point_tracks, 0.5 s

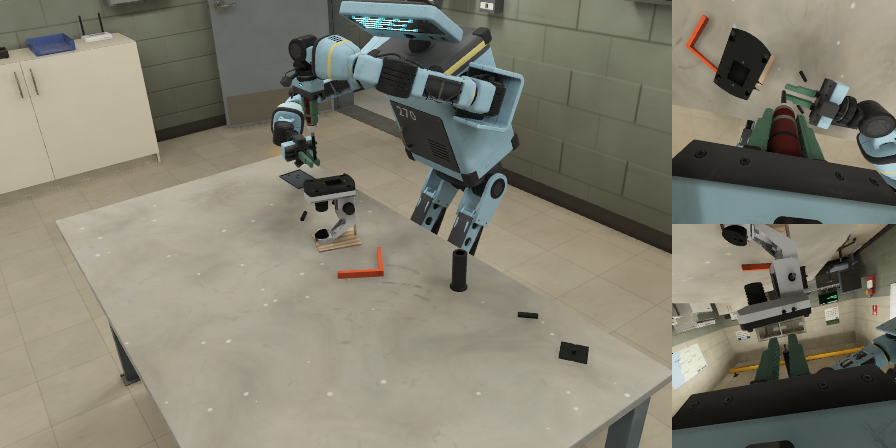R -71 -196 1965, 52 54 -66, 85 -29 43, 14. L -76 -325 1881, 7 87 48, -55 -37 75, 31. Base. Camera 983, -6 -88 -48
0: (294.6, 144.4, 2.045)
1: (308.1, 162.8, 1.958)
2: (317.2, 160.1, 1.972)
10: (306.3, 77.6, 1.824)
11: (305.7, 114.5, 1.900)
12: (314.3, 118.5, 1.862)
base: (0.000, 0.000, 0.000)

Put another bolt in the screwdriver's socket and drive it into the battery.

0: (290.2, 137.8, 2.074)
1: (303.2, 158.9, 1.995)
2: (312.5, 158.1, 2.016)
10: (317.2, 74.8, 1.796)
11: (317.0, 112.7, 1.869)
12: (324.2, 115.9, 1.839)
